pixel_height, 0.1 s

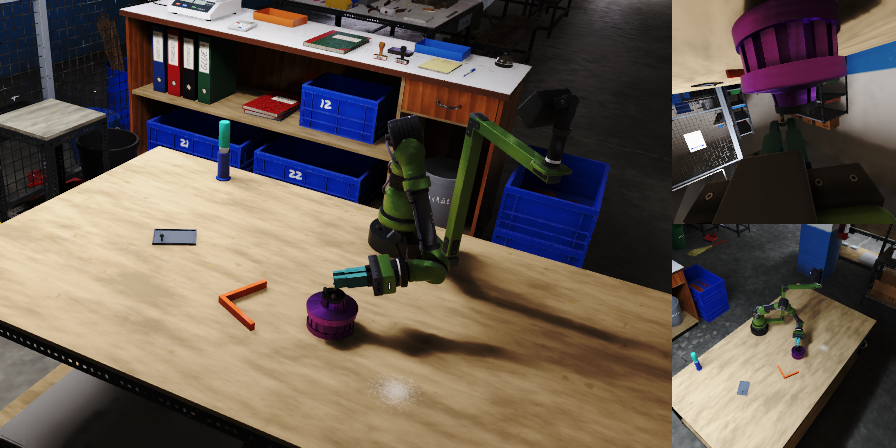R 92 834 1284, -98 18 -9, 9 1 -100, 11. Camera 948, 5 47 88, 99 -10 0

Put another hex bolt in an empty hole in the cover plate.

R338279111500500500497
